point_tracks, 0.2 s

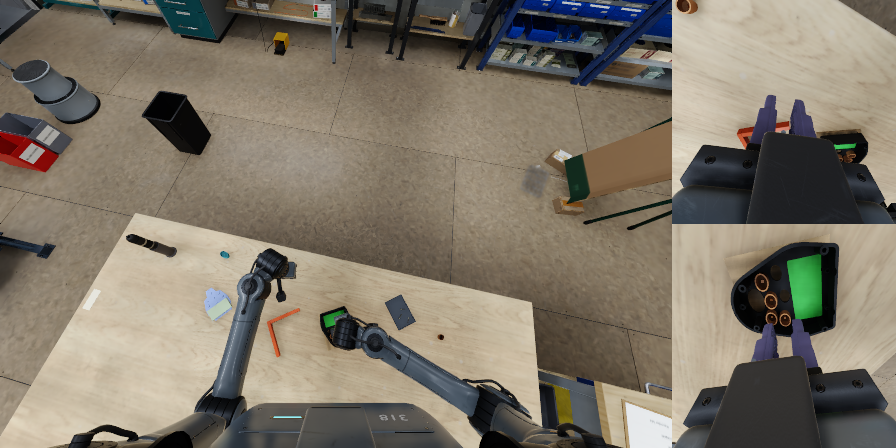R 29 374 807, 0 36 93, -29 -89 34, 21. L -181 188 829, 0 37 93, 100 0 0, 21. Base. Head 0 69. Camera 970, 0 -36 -93
0: (344.4, 329.7, 0.695)
1: (344.9, 332.8, 0.800)
2: (341.4, 320.8, 0.815)
10: (278.5, 268.1, 0.718)
11: (291.6, 273.9, 0.829)
12: (280.6, 273.9, 0.829)
base: (0.000, 0.000, 0.000)
head: (0.001, 1.200)

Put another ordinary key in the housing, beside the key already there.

0: (344.4, 329.7, 0.695)
1: (344.9, 332.8, 0.800)
2: (341.4, 320.8, 0.814)
10: (266.9, 266.9, 0.714)
11: (282.1, 273.9, 0.825)
12: (270.2, 271.3, 0.828)
